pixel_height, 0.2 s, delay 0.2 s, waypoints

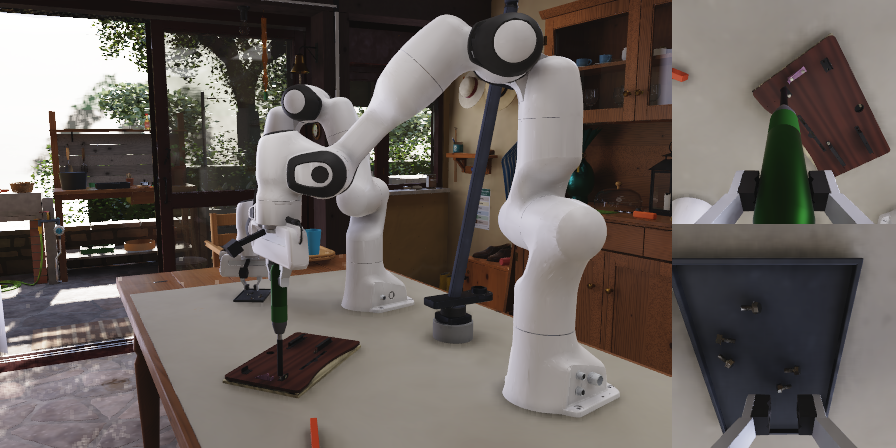R -283 457 1839, -1 100 0, -100 -1 9, 18. L -116 259 1109, -3 100 0, -49 -1 87, 33. Camera 487, 0 14 99, 100 1 0

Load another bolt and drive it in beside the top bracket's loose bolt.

R250285030 L278279223499500499467
